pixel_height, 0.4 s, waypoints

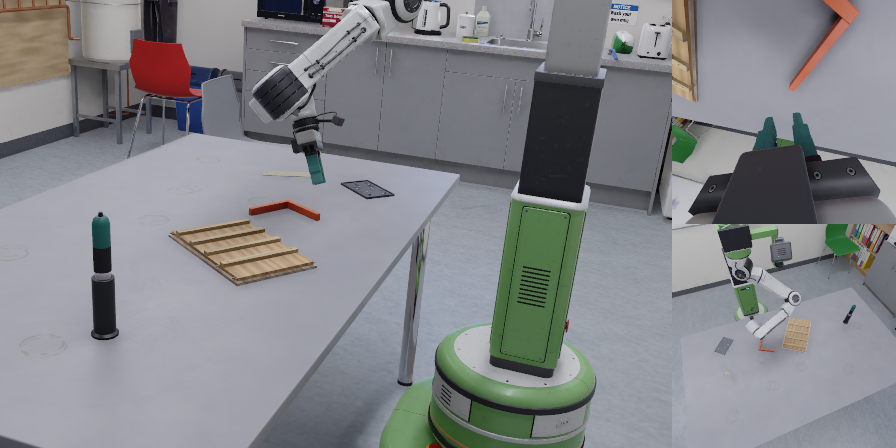R -7 573 1920, 28 90 -33, 16 30 94, 26. Base. Camera 682, 2 34 94, 100 -7 0

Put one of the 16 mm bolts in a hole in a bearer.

R338166102497535469489
